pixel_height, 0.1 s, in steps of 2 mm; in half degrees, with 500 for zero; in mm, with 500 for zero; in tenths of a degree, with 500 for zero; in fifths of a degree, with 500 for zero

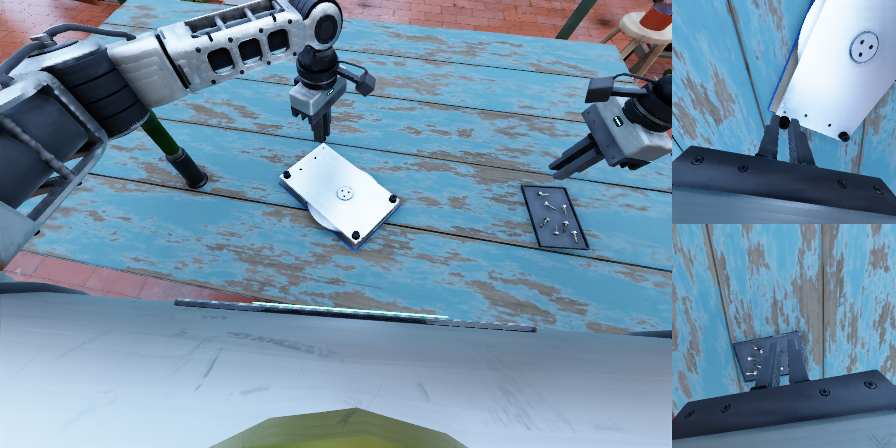R 416 367 292, -17 99 1, 5 -1 100, 11. L -30 392 408, 0 100 0, -56 0 -83, 14. Base. Head 4 64. Camera 1228, 0 90 44, 100 0 0

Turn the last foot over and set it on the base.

R564179414499500486500 L321132418500500500486 B500500500
